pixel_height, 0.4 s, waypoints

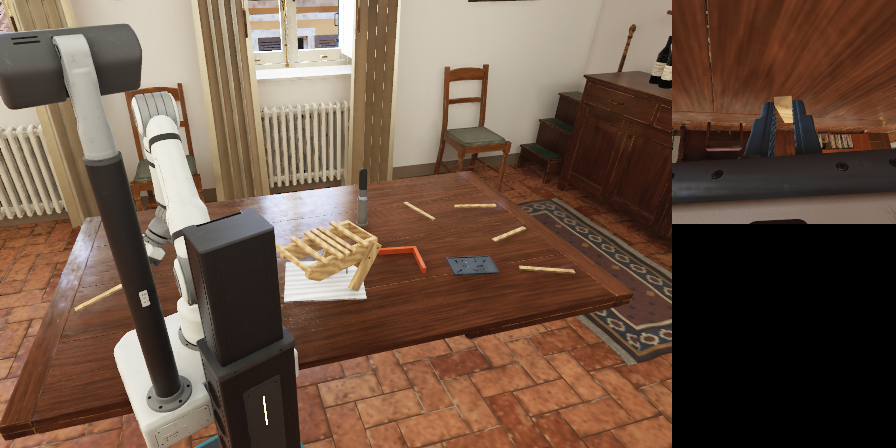R -620 817 1085, -54 73 -43, 63 0 -78, 15. Base. Camera 874, 0 50 86, 100 0 0

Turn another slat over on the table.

R124256131536500455497 B500500500
